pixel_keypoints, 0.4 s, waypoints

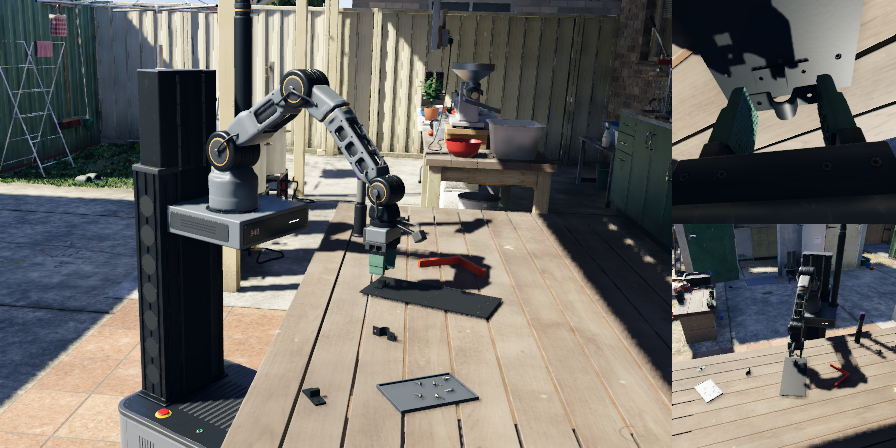R 113 103 1679, -3 97 24, -45 20 -87, 54. Base. Camera 571, 3 -97 -25

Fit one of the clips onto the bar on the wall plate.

R547495501551561499540571504
